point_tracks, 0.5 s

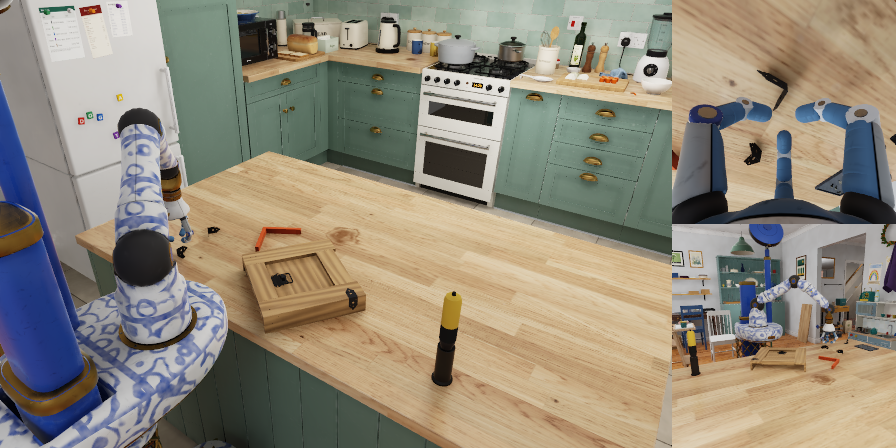R -499 50 1588, 1 87 49, -80 -29 53, 30, tips 0 -23 133, 19 11 132, -20 12 133. Base. Camera 868, 0 -87 -49
0: (172.4, 205.0, 1.530)
1: (183.5, 241.0, 1.575)
2: (173.7, 236.2, 1.601)
3: (0.000, -0.023, 0.133)
4: (0.019, 0.011, 0.132)
5: (-0.020, 0.012, 0.133)
base: (0.000, 0.000, 0.000)

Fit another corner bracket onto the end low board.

0: (172.6, 215.7, 1.535)
1: (183.8, 251.2, 1.580)
2: (173.9, 246.2, 1.607)
4: (0.020, 0.012, 0.133)
5: (-0.020, 0.011, 0.133)
